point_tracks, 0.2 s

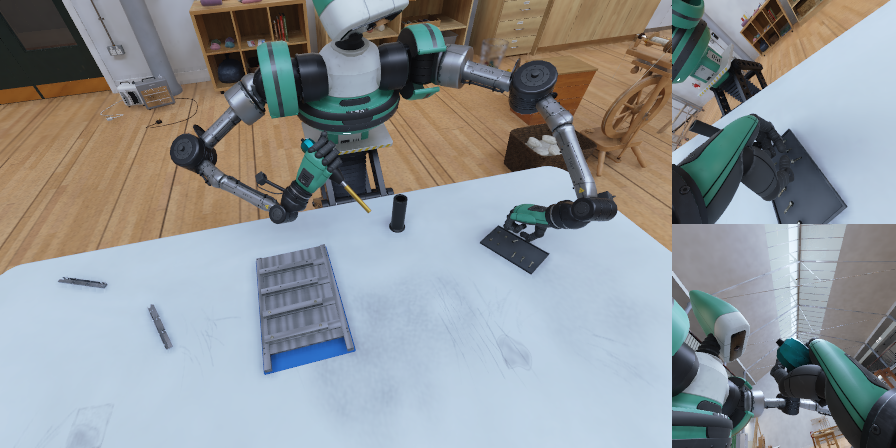R -5 -205 772, 62 -70 34, 17 -30 -94, 0, tips 36 65 102, 20 36 71, 5 34 71, -9 29 68, -20 28 66. L 498 30 868, -1 68 73, 48 64 -59, 0, tips 18 -37 107, 19 -57 108, 6 -43 74, -10 -40 66, -21 -39 59. Base. Camera 694, -5 -70 -71
0: (300.6, 170.8, 0.732)
1: (332.4, 141.3, 0.782)
2: (333.7, 136.7, 0.763)
3: (0.036, 0.065, 0.102)
4: (0.020, 0.036, 0.071)
5: (0.005, 0.034, 0.071)
6: (-0.009, 0.029, 0.068)
7: (-0.020, 0.028, 0.066)
10: (537.2, 202.0, 0.781)
11: (519.4, 236.4, 0.863)
12: (513.4, 231.5, 0.874)
13: (0.018, -0.037, 0.107)
14: (0.019, -0.057, 0.108)
15: (0.006, -0.043, 0.074)
16: (-0.010, -0.040, 0.066)
17: (-0.021, -0.039, 0.059)
base: (0.000, 0.000, 0.000)

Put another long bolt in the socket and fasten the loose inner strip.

0: (300.5, 170.4, 0.731)
1: (332.5, 141.0, 0.782)
2: (333.8, 136.5, 0.763)
3: (0.034, 0.071, 0.098)
4: (0.021, 0.045, 0.054)
5: (0.005, 0.045, 0.056)
6: (-0.010, 0.040, 0.052)
7: (-0.022, 0.039, 0.047)
10: (536.0, 206.5, 0.790)
11: (518.0, 239.8, 0.873)
12: (512.1, 234.9, 0.884)
15: (0.006, -0.044, 0.074)
17: (-0.021, -0.039, 0.060)
